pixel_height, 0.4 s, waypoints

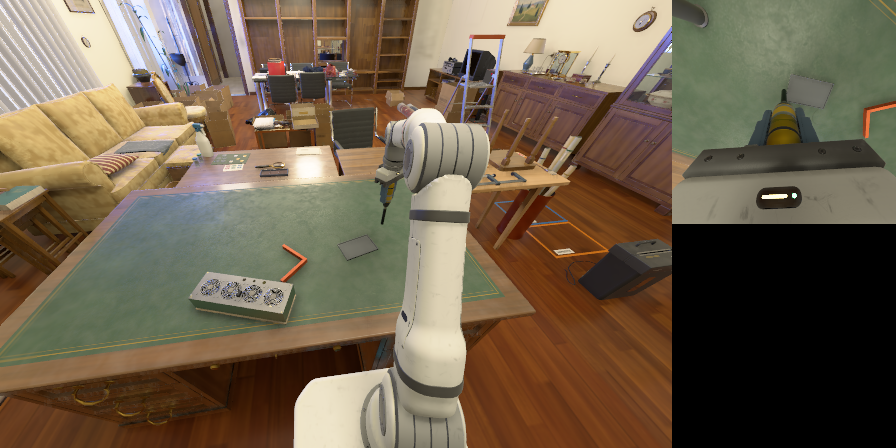R 183 462 667, 0 100 1, -74 0 -67, 32. Base. Camera 709, 0 66 75, 100 0 0

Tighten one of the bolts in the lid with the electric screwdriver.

R361202243500453501468 B500500500
